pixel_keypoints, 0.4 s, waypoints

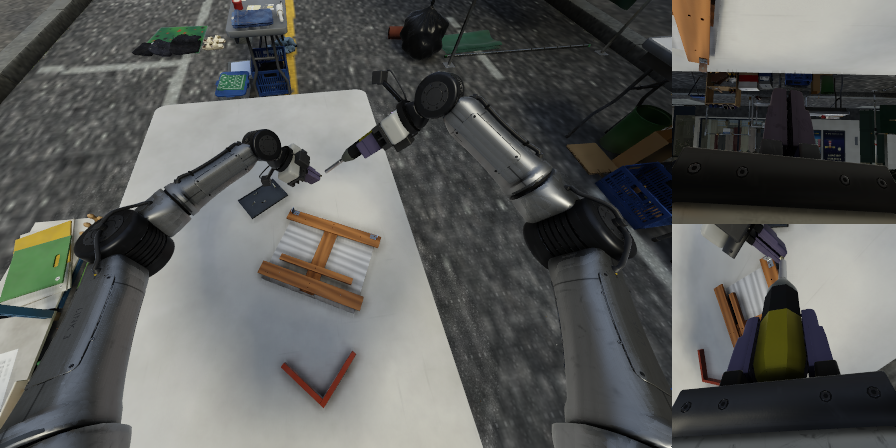R 77 -185 532, -65 28 70, 48 -57 67, 32. L -67 -137 662, 65 30 70, 2 -92 38, 2. Base. Head 0 62. Camera 660, 0 -47 -88

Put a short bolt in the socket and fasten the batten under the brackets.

R576335498530384519533380479 L444399498478427496477432501 B500500500 E499500
